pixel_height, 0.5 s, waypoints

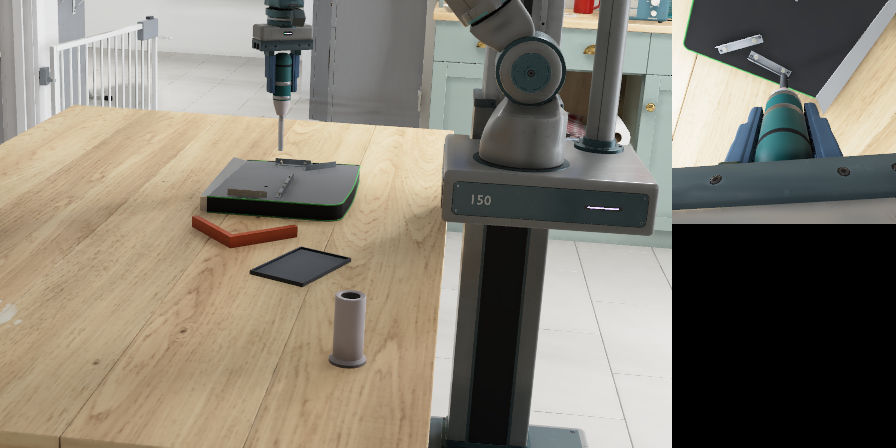R -89 391 2194, 1 100 0, -90 1 -44, 36. Base. Camera 581, 1 29 96, 100 -4 0

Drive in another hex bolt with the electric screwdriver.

R279087186500463500490 B500500500
